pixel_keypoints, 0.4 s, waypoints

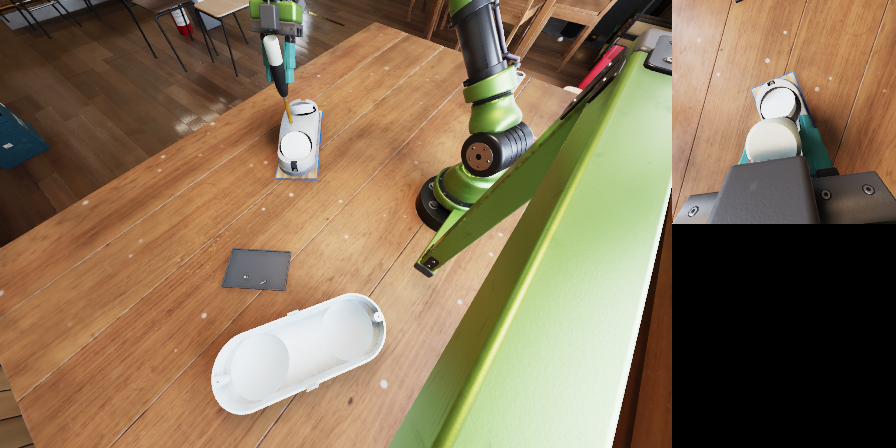R -128 -341 516, -8 79 61, -97 -19 12, 34. Camera 527, 0 -47 -88

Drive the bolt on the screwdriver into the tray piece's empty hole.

R442174523449279521441278511
